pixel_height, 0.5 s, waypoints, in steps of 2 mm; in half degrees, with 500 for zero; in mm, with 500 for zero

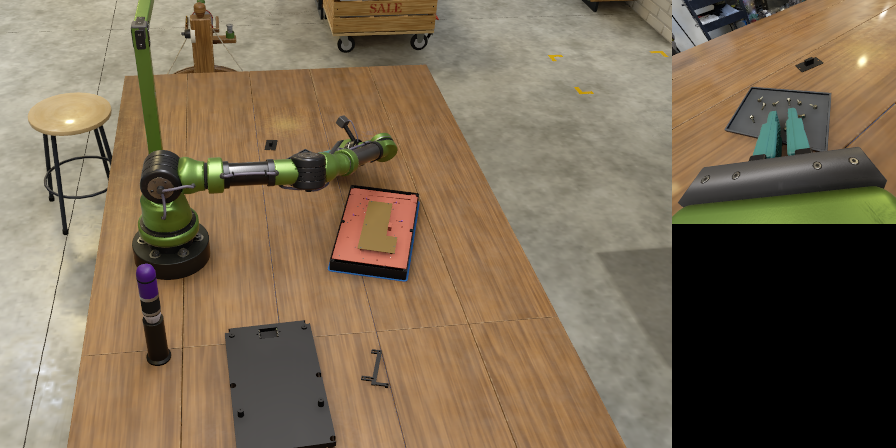R -33 1121 1722, -83 45 33, 37 0 93, 14. Camera 1902, 2 61 79, 100 -3 0

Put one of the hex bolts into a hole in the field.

R311162390499500499500
